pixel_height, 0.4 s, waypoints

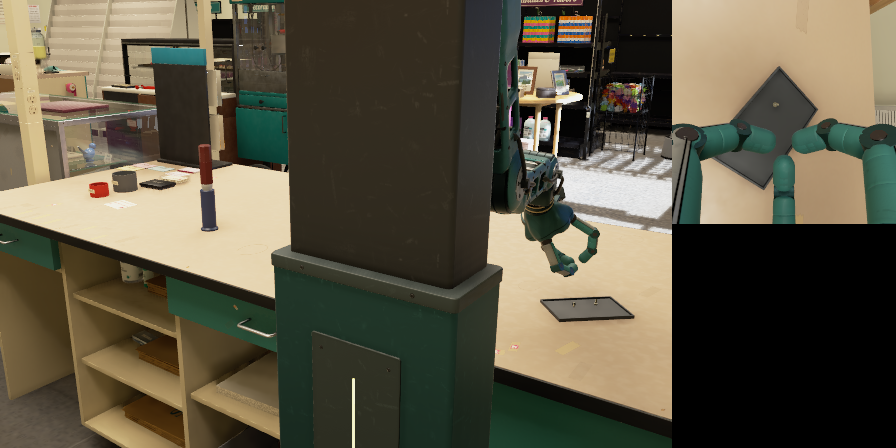R 467 457 1237, 58 81 -3, 30 -24 -92, 16, tips 0 -17 136, 14 8 136, -14 8 136. Base. Camera 543, 0 28 96, 100 1 0

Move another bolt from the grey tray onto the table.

R576271075517546538501t500500500i500500500m500500500 B500500500
